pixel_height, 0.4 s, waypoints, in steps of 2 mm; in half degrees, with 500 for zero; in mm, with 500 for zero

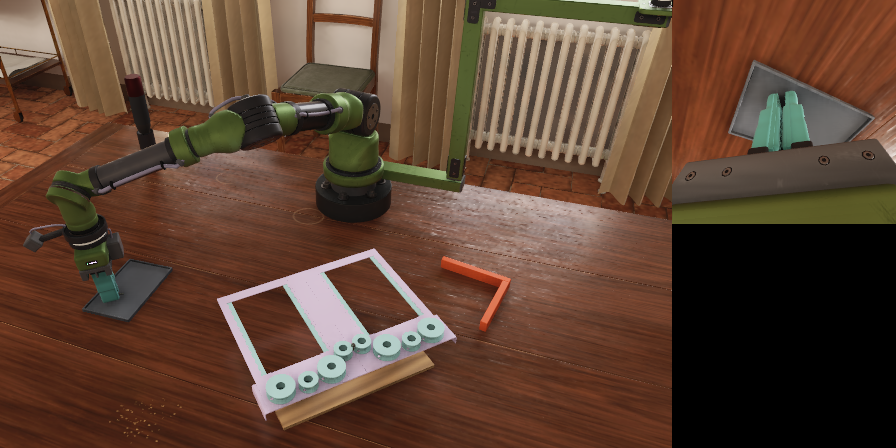R -422 702 776, 3 100 2, -32 -1 95, 6. Camera 1478, -1 58 81, 100 1 0

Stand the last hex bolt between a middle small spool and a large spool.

R107287393499497499498
